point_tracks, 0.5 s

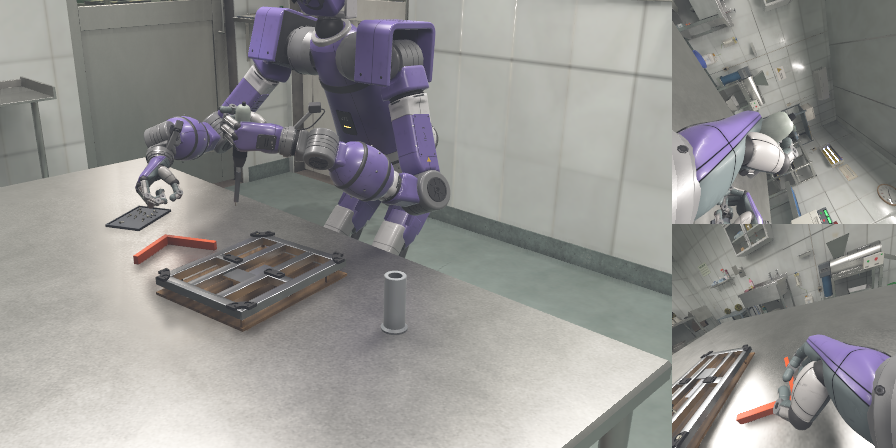R -379 -45 1674, 59 76 -27, -68 29 -68, 2, tips 18 34 106, 19 59 108, 7 43 74, -10 40 66. L -239 -233 1547, -74 -47 47, 64 -28 72, 0, tips 35 -64 103, 20 -38 67, 5 -37 67, -9 -34 62. Base. Camera 636, -1 -94 -35
0: (142.5, 164.7, 1.706)
1: (173.6, 201.9, 1.681)
2: (165.8, 204.5, 1.666)
3: (0.018, 0.034, 0.106)
4: (0.019, 0.059, 0.108)
5: (0.007, 0.043, 0.074)
6: (-0.010, 0.040, 0.066)
10: (261.5, 136.7, 1.490)
11: (225.6, 112.4, 1.554)
12: (218.6, 114.0, 1.540)
13: (0.035, -0.064, 0.103)
14: (0.020, -0.038, 0.067)
15: (0.005, -0.037, 0.067)
16: (-0.009, -0.034, 0.062)
base: (0.000, 0.000, 0.000)

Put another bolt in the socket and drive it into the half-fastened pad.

0: (143.7, 154.4, 1.738)
1: (153.4, 203.5, 1.728)
2: (143.8, 204.3, 1.722)
10: (272.4, 137.8, 1.495)
11: (242.0, 118.1, 1.576)
12: (234.4, 119.4, 1.564)
13: (0.035, -0.066, 0.102)
14: (0.022, -0.047, 0.057)
15: (0.005, -0.047, 0.059)
16: (-0.010, -0.043, 0.052)
